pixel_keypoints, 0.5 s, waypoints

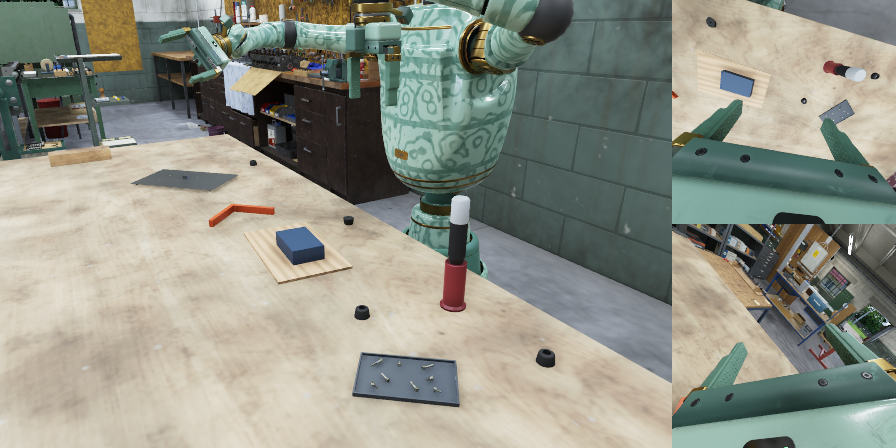R -385 -406 1231, -54 46 -70, -60 -80 -7, 110. L 65 -233 903, 2 93 37, 48 32 -82, 110. Base. Camera 1251, -2 -93 -37

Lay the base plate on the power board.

R350250575323304611314278681 L535200500
